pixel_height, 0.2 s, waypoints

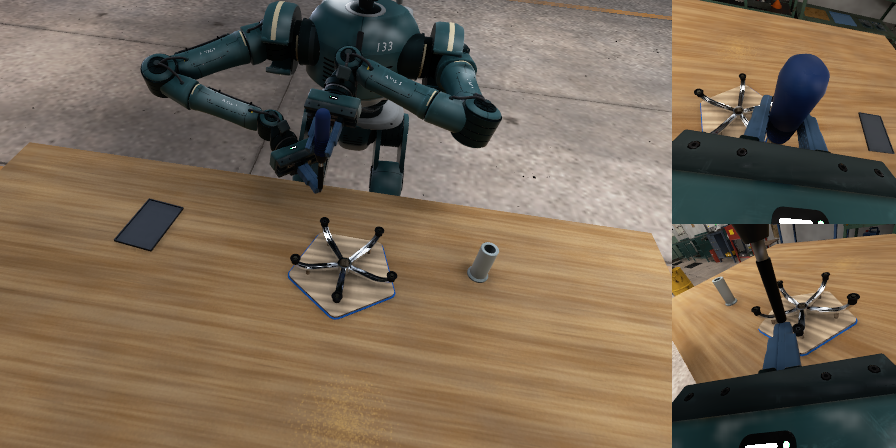R -2 694 767, 58 24 -78, -80 1 -59, 0. L 1 561 739, -27 46 -84, -95 1 31, 31. Base. Camera 808, 5 73 68, 100 -6 0

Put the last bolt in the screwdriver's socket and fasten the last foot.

R315186114500500500513 L318147248500500500469 B500500500
